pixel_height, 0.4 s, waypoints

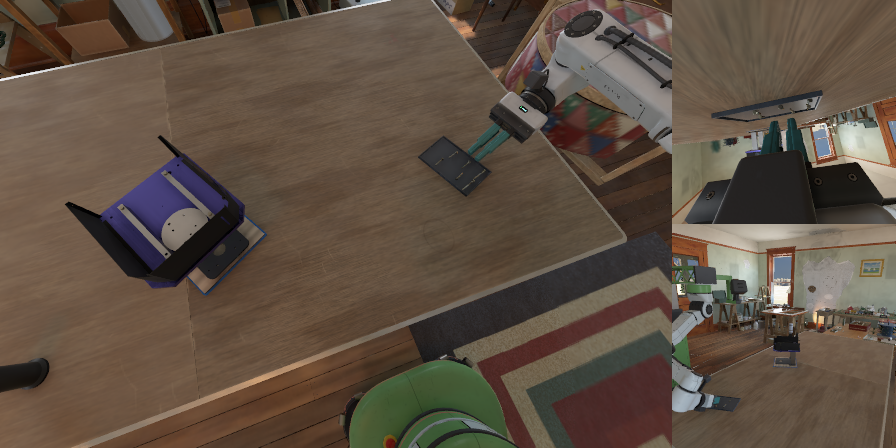R 325 458 358, -66 57 -48, 59 0 -81, 12. Base. Head -20 68. Camera 500, 0 93 37, 100 0 0

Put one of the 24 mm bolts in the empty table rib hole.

R471157020500500501500 B500500500 E499500
